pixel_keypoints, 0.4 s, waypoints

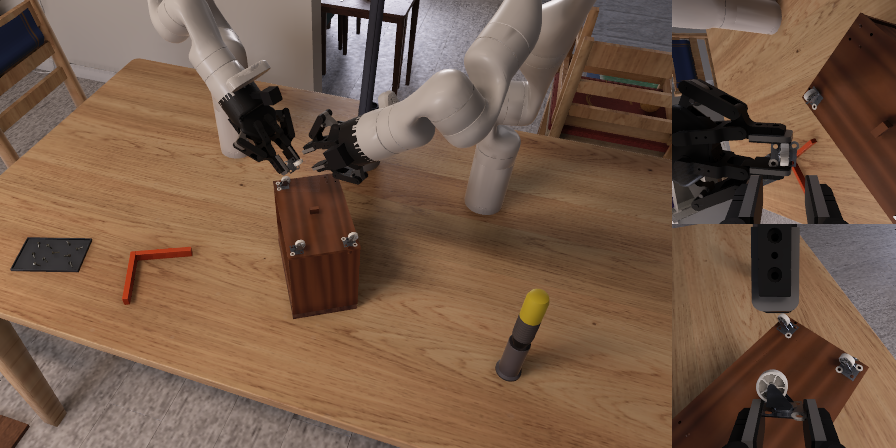R -95 -121 1056, 58 80 15, -62 56 -55, 24. L -29 -118 992, -60 10 79, 50 82 27, 26. Camera 967, 1 -70 -71

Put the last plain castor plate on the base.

R408320500453394498441407503 L507390536474422535462388536
